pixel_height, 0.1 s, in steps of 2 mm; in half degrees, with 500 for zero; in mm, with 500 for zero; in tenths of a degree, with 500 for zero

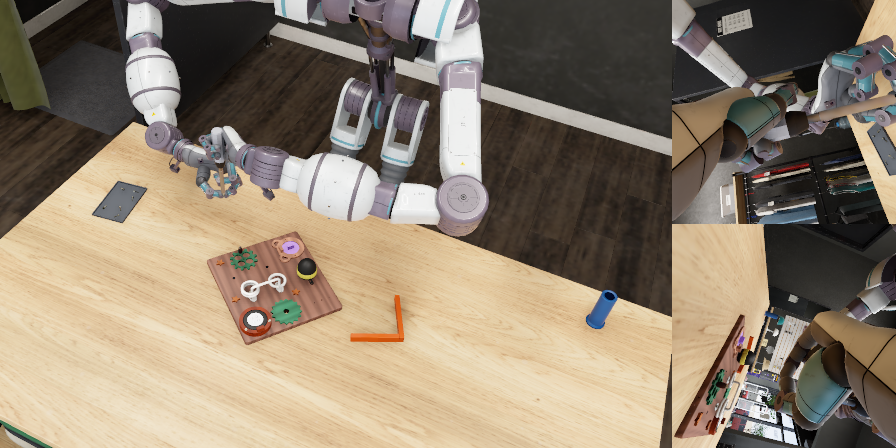R -231 1259 1287, 32 22 -92, 95 -12 30, 0, tips 24 48 133, 28 65 136, 9 54 85. L -301 1110 1287, -95 31 4, 0 14 -99, 0, tips 83 -118 98, 31 -42 81, 7 -45 72. Base. Camera 2149, 4 72 69, 100 -5 0

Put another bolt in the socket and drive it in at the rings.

R224195445t500502499i500498499m500500500 L192152518500499500500t501500500i500497497m501496497 B500500500
